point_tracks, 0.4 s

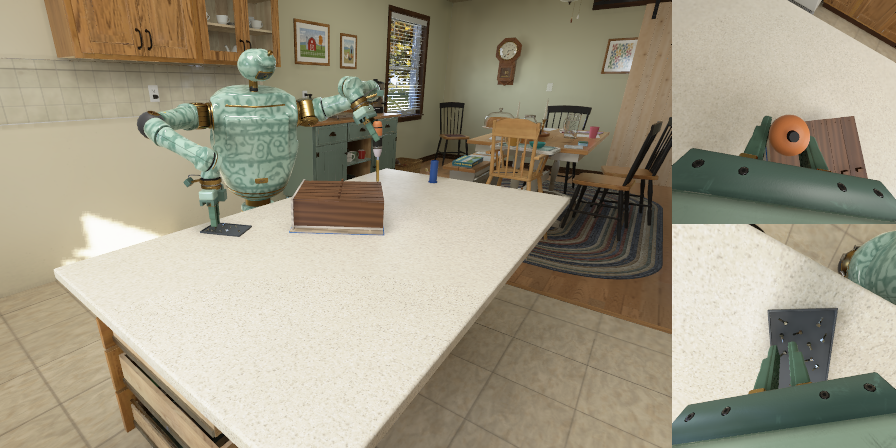R -411 -8 1280, -1 93 35, 4 -35 93, 14. L 158 -328 1416, 50 86 11, -37 33 -87, 35. Base. Camera 1240, 0 -94 -35
0: (210.4, 186.6, 1.238)
1: (212.6, 222.5, 1.265)
2: (216.0, 219.0, 1.296)
10: (361.2, 107.8, 1.403)
11: (375.0, 137.1, 1.392)
12: (379.0, 135.2, 1.440)
base: (0.000, 0.000, 0.000)

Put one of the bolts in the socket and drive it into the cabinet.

0: (210.3, 186.5, 1.238)
1: (212.5, 222.4, 1.264)
2: (215.8, 219.0, 1.296)
10: (364.1, 107.3, 1.402)
11: (378.2, 136.6, 1.407)
12: (379.6, 135.9, 1.425)
